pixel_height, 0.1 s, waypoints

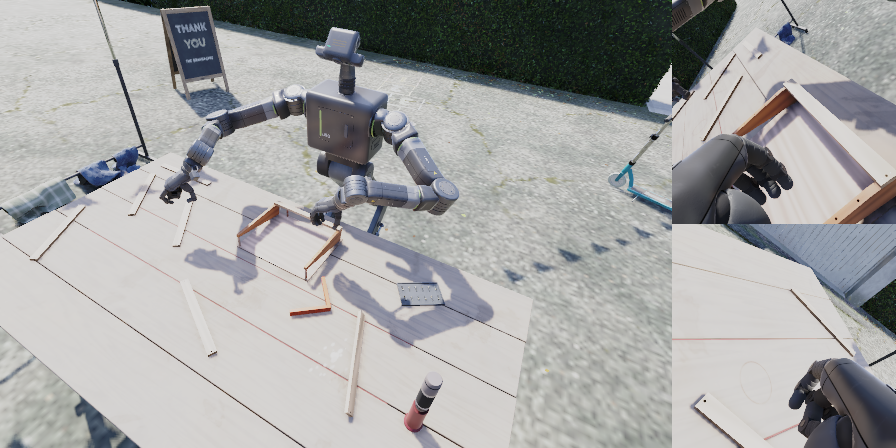R -530 804 1028, 0 100 1, -97 0 -24, 27, tips 16 18 107, 16 76 107, 6 44 74, -10 40 66, -22 39 60. L 14 787 931, 0 100 0, 81 0 -59, 40, tips 15 -20 125, 21 -74 125, 4 -74 126, -13 -75 122, -27 -77 109. Base. Camera 948, 3 65 76, 100 -5 0

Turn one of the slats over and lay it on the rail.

R180203144499499500499t500500500i500500500m500500499r500500499l500500500 L327222161500501500505t500507501i499491501m500507497r500504498l500500500
